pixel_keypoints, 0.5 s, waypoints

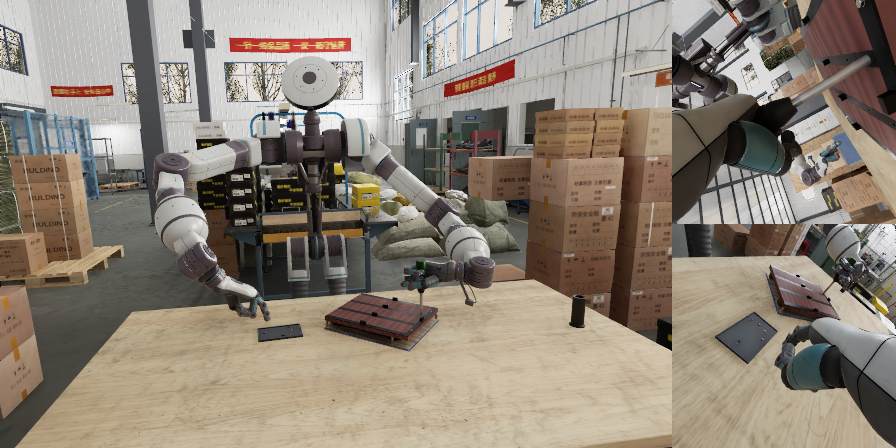R -282 305 1272, 3 98 19, 92 -10 37, 0, tips 44 95 117, 40 136 149, 8 50 80. L 220 178 1349, -86 12 -50, 52 23 -83, 0, tips 47 -76 128, 30 -50 82, 8 -50 81. Base. Camera 630, -3 -98 -19

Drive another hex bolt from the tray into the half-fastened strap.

R405590513405646513411645512t500500500i500500500m500500500 L588560493563570492559567492t499497499i500494490m500492493 B500500500
